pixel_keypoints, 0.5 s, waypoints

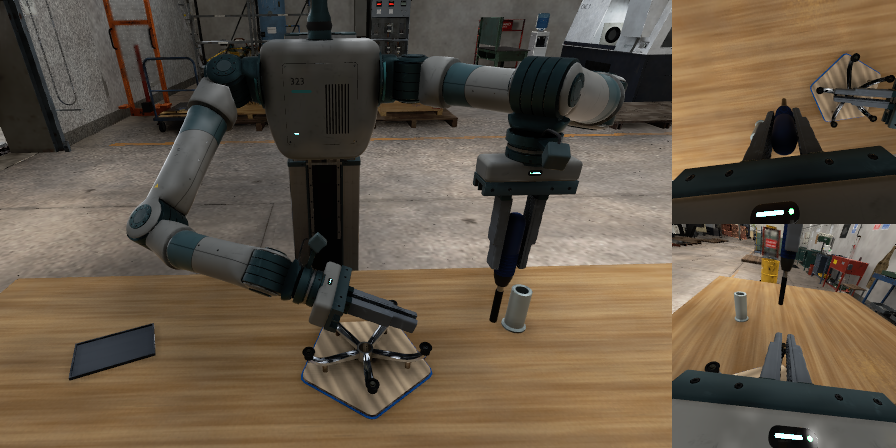R 126 169 688, 94 33 1, -14 44 -89, 8. L 269 55 623, 1 89 46, -100 2 -1, 31. Camera 586, -1 -89 -46

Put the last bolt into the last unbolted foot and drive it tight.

R522629511587652499588664510 L684444499658550500680549499
